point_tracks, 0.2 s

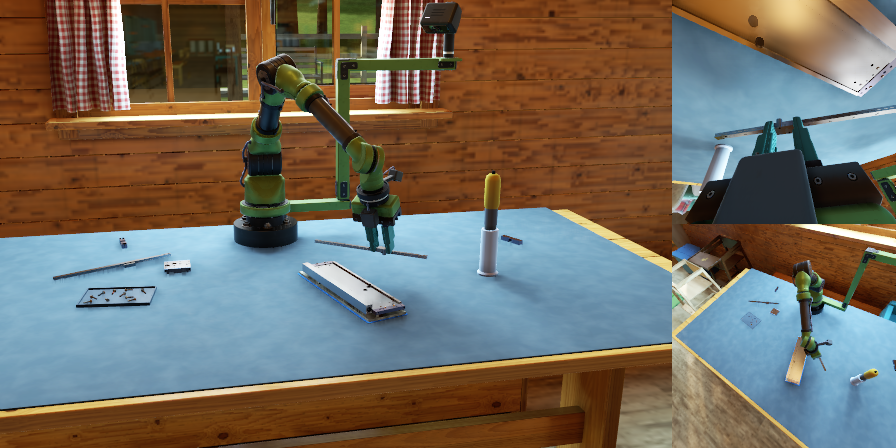R 102 47 1601, 17 82 54, -89 -11 44, 26. Camera 570, 0 -96 -28
0: (373.7, 198.6, 1.536)
1: (390.7, 245.4, 1.591)
2: (371.5, 242.8, 1.611)

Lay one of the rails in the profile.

0: (367.2, 202.2, 1.517)
1: (380.9, 249.6, 1.573)
2: (373.1, 248.0, 1.584)
